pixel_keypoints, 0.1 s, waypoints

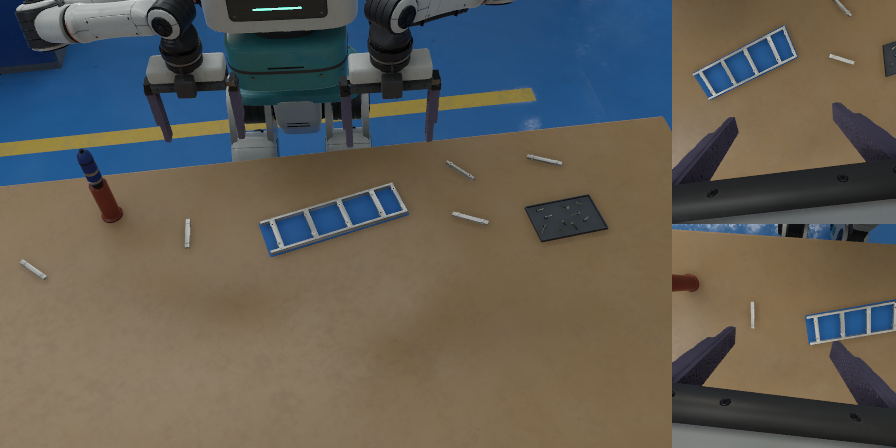R -248 -173 1279, 5 61 79, 100 -4 -3, 128. L 93 -156 1193, 5 62 78, 100 -7 -1, 128. Base. Camera 1920, -5 -62 -78

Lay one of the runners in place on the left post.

R355288500 L558293521595359526519381514 B500501500
